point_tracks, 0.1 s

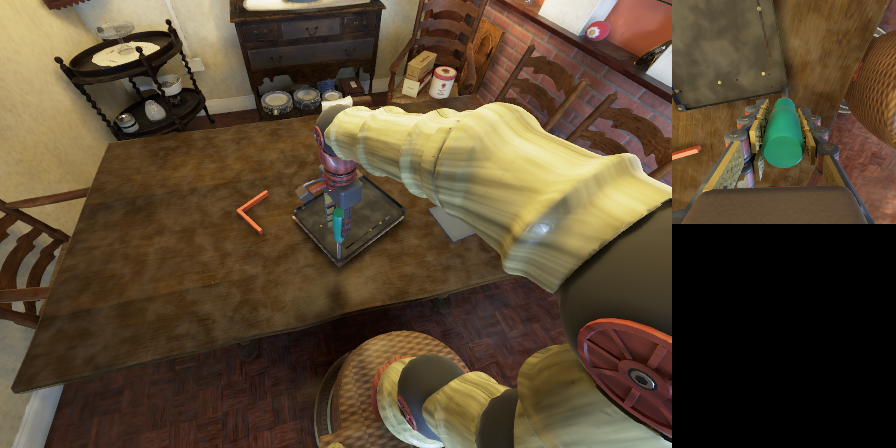R 9 3 675, 1 57 82, 52 70 -49, 33. Base. Camera 1536, 0 -57 -82
0: (338.9, 192.5, 0.576)
1: (333.2, 216.8, 0.688)
2: (344.5, 231.8, 0.662)
base: (0.000, 0.000, 0.000)

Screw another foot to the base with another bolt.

0: (339.3, 191.7, 0.577)
1: (337.0, 220.7, 0.680)
2: (341.2, 226.3, 0.671)
